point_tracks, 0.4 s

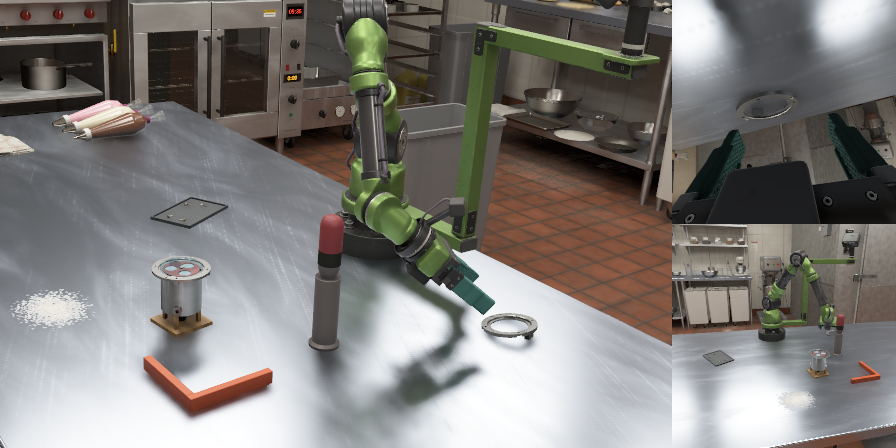R 228 107 1415, 74 60 30, -9 -35 93, 94. Camera 657, 6 -93 -36
0: (422.2, 245.5, 1.380)
1: (483.7, 304.3, 1.362)
2: (466.8, 274.8, 1.469)

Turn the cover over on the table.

0: (454.2, 238.5, 1.336)
1: (509.1, 297.4, 1.366)
2: (460.9, 271.1, 1.454)
